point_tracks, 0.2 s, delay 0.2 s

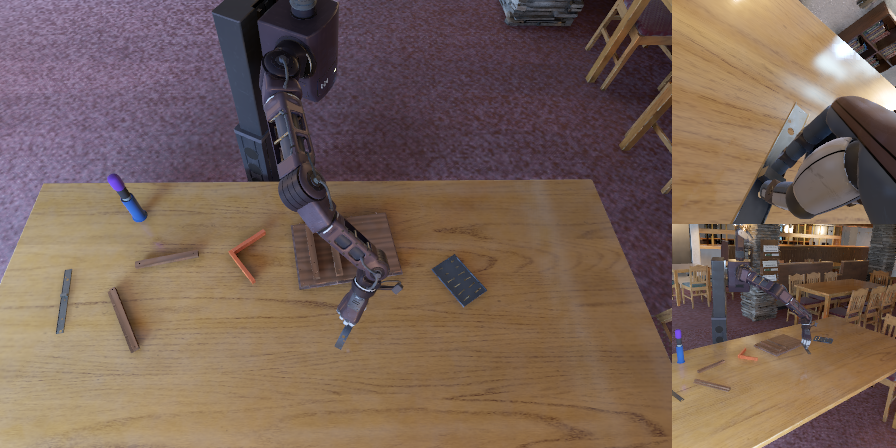R 46 257 1136, -8 44 90, -49 77 -42, 0, tips 13 29 104, 13 47 105, 5 36 60, -8 34 53, -18 33 48. Base. Camera 1180, 2 -52 -85
0: (357.6, 305.9, 1.029)
1: (353.4, 314.1, 1.141)
2: (350.0, 320.4, 1.132)
3: (0.013, 0.029, 0.104)
4: (0.013, 0.047, 0.105)
5: (0.005, 0.036, 0.060)
6: (-0.008, 0.034, 0.053)
7: (-0.018, 0.033, 0.048)
base: (0.000, 0.000, 0.000)

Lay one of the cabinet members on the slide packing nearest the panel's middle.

0: (362.8, 305.0, 1.025)
1: (351.4, 305.9, 1.141)
2: (349.4, 312.9, 1.134)
3: (0.013, 0.032, 0.104)
4: (0.014, 0.045, 0.105)
6: (-0.008, 0.035, 0.053)
7: (-0.018, 0.033, 0.049)
